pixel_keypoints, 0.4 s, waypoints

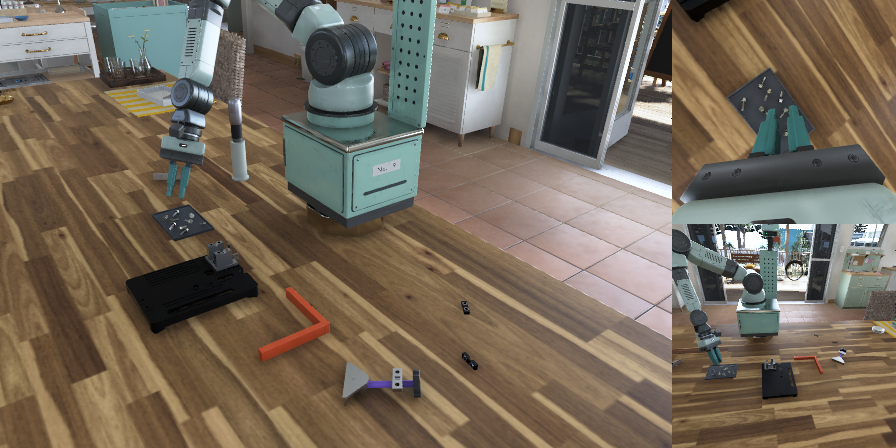R -370 -73 1262, -17 99 0, -96 -17 -23, 16. Camera 613, 1 -88 -47

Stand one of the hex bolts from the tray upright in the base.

R356369552350441537340439549
